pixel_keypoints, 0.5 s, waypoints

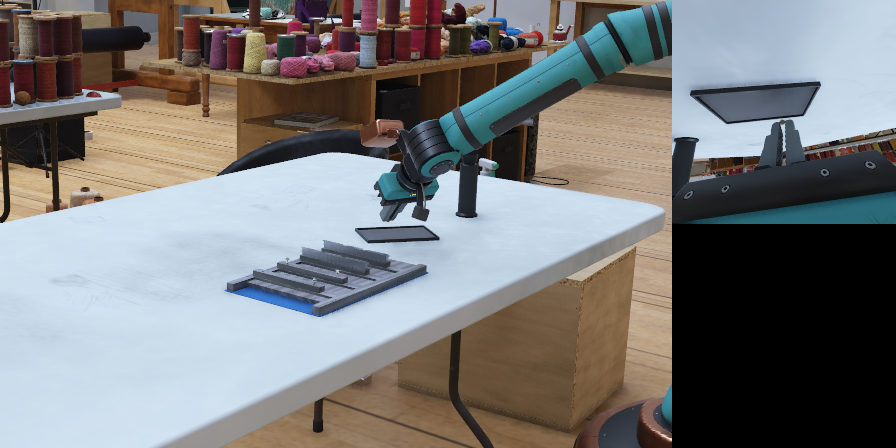R 104 -20 2183, -32 53 79, -89 12 -44, 6. Base. Camera 572, 2 -97 -25

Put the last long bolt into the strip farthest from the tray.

R533407466513489447509493444 B500500500
